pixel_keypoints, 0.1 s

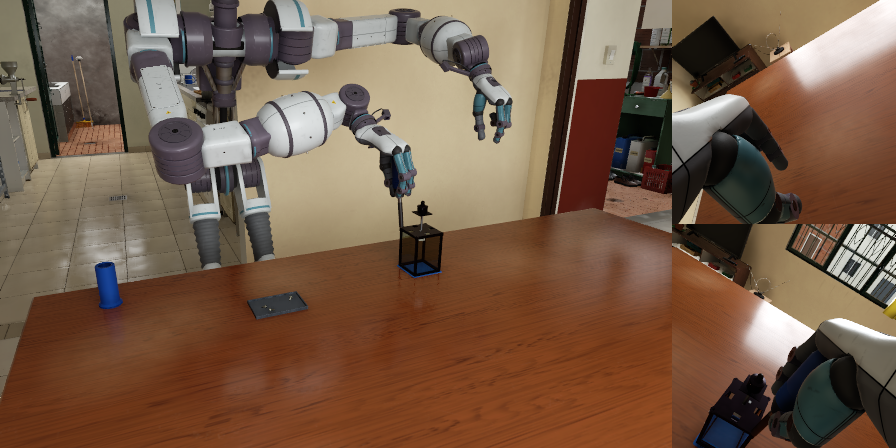R 153 -85 1218, 19 97 17, 45 7 -89, 17, tips 21 37 153, 33 76 154, 9 74 155. L 435 -252 1417, 0 95 33, -55 -27 79, 19, tips 21 -31 153, 23 -85 155, 8 -54 93. Base. Camera 522, 0 -94 -33

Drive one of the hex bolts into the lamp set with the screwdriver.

R540379512553449501557448511t505521494i497485494m500494498 L656301500647365498656367502t500500500i500500500m500500499 B500500500
